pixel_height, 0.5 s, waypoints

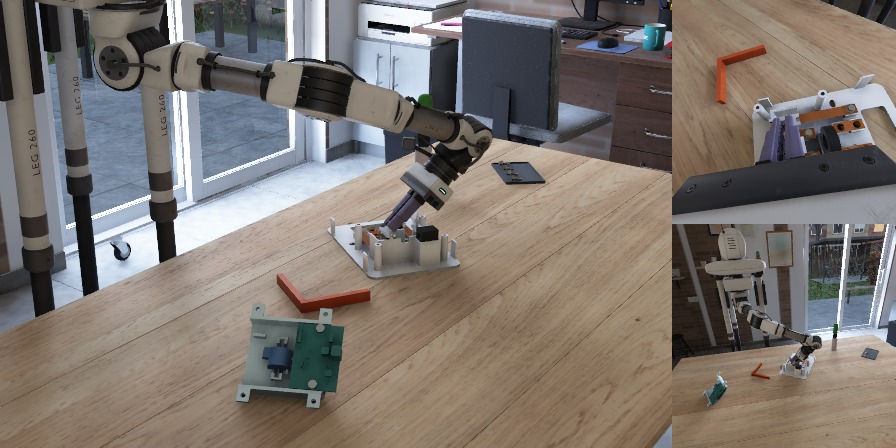R 110 699 1738, -67 71 -24, -34 0 94, 5. Base. Camera 779, 0 37 93, 100 0 0

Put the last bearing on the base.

R392223077499501499495 B500500500
